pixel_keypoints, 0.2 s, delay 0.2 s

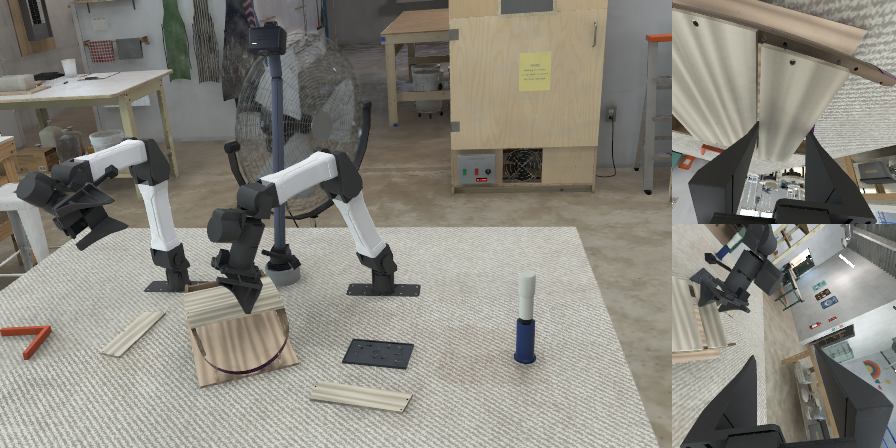R -488 -24 1470, 79 30 -53, -18 -72 -67, 75. L -205 180 1513, -32 91 26, 30 35 -89, 61. Camera 852, -8 -92 -37

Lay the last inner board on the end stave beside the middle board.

R250460500290505500273459500 L425547501413628503407606499
